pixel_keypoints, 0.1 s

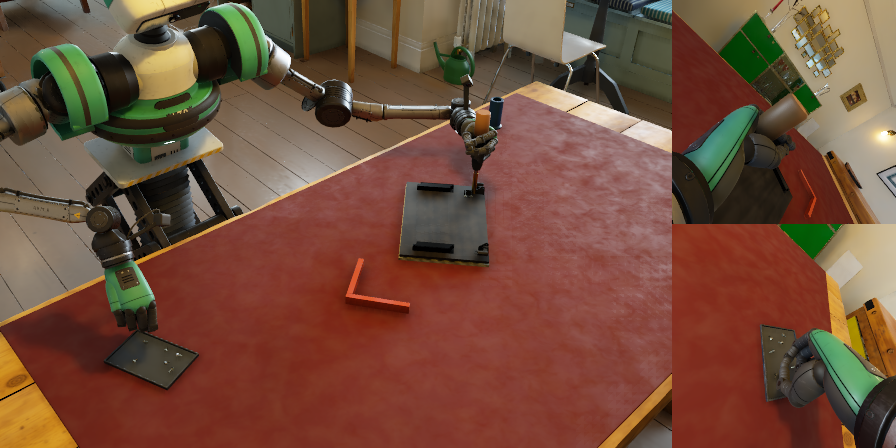R -359 198 1315, -1 81 58, 52 50 -69, 0, tips 17 41 107, 19 50 108, 6 44 65, -10 42 58, -22 41 52. L 312 -178 1610, -52 48 -71, -86 -28 43, 0, tips 14 -47 121, 23 -44 123, 5 -46 123, -9 -34 66, -21 -36 66. Base. Camera 1720, 0 -82 -58

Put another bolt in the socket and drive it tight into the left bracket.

R301581500t503515490i503487490m500500500r500500500l500500501 L650357501628385501636388501t501481490i495514492m500511493r499497495l500497493 B500500500
